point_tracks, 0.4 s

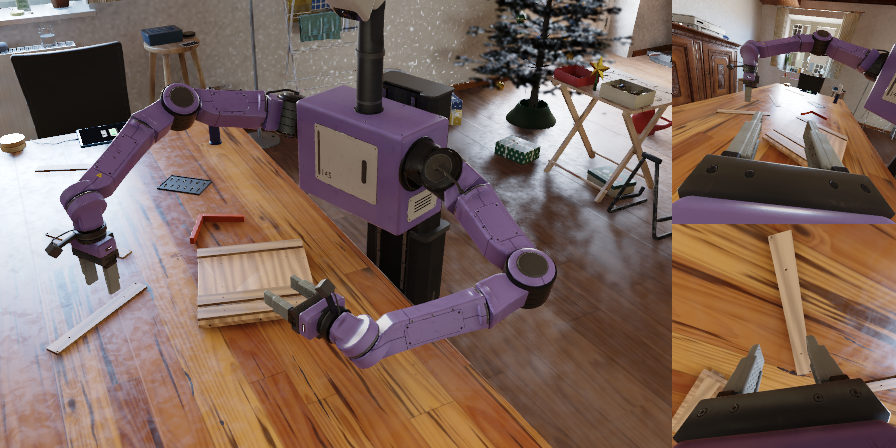R -530 133 1487, 1 86 52, -86 -25 44, 61. L -102 130 1271, -72 -36 59, 69 -38 61, 58. Base. Camera 987, 0 -86 -52
0: (91.0, 236.8, 1.425)
1: (114.4, 286.7, 1.470)
2: (89.3, 276.3, 1.505)
10: (326.3, 317.9, 1.200)
11: (296.9, 281.5, 1.295)
12: (267.2, 299.0, 1.247)
base: (0.000, 0.000, 0.000)

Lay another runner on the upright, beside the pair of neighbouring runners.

0: (80.5, 241.9, 1.433)
1: (104.7, 291.6, 1.477)
2: (77.9, 281.0, 1.512)
10: (326.5, 318.0, 1.201)
11: (297.0, 281.5, 1.295)
12: (267.3, 299.0, 1.248)
